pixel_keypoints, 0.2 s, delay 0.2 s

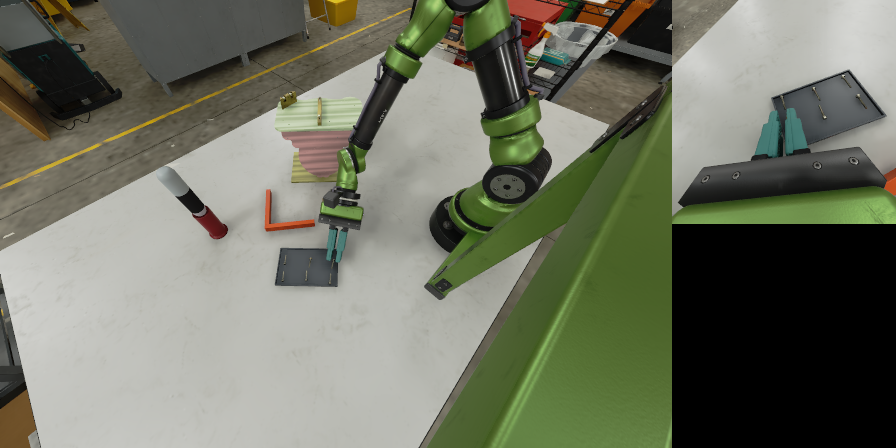R -3 74 530, -17 97 15, -98 -19 12, 11. Camera 1291, 0 -51 -86

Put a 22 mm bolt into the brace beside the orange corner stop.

R506473512504549512491545511
